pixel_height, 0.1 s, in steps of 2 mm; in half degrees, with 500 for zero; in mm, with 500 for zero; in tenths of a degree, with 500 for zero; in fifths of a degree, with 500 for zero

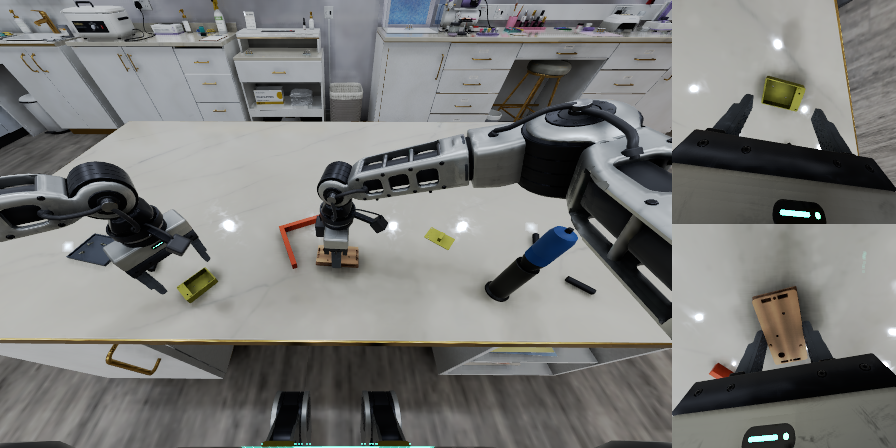R 3 450 311, 0 100 0, -7 0 -100, 49. L -310 401 234, 0 100 0, -61 0 -79, 82. Base. Head 0 48. Camera 1234, 0 74 67, 100 0 0

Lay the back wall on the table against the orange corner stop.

R336254389500500500490 B500500500 E500500
